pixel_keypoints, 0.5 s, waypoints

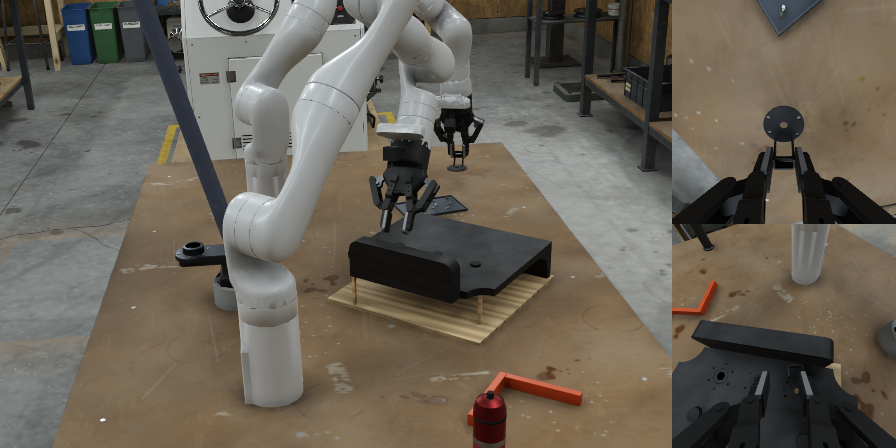R 112 -8 1702, -19 96 -23, -90 -8 43, 32. L 303 -189 2314, 11 85 51, -95 -7 31, 24. Camera 814, -4 -92 -38

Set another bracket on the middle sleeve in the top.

R599392436601494437576492450 L616310462613380458621379464
